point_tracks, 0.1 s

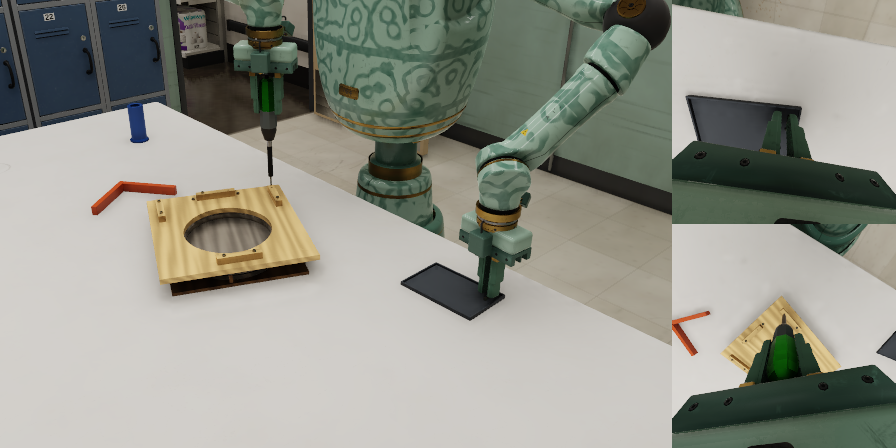R -131 -226 1336, -1 88 47, 98 9 -17, 30. L 254 105 1150, 0 89 46, 60 37 -71, 9. Base. Camera 1402, 0 -89 -46
0: (264.3, 43.2, 1.280)
1: (254.4, 104.9, 1.341)
2: (279.5, 106.6, 1.332)
10: (495.7, 222.0, 1.094)
11: (494.8, 290.1, 1.139)
12: (481.4, 282.4, 1.160)
base: (0.000, 0.000, 0.000)

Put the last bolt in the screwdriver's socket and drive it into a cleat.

0: (264.3, 42.7, 1.280)
1: (258.1, 104.8, 1.339)
2: (275.9, 106.0, 1.333)
10: (493.3, 221.0, 1.098)
11: (492.6, 289.0, 1.143)
12: (479.2, 281.2, 1.164)
base: (0.000, 0.000, -0.001)
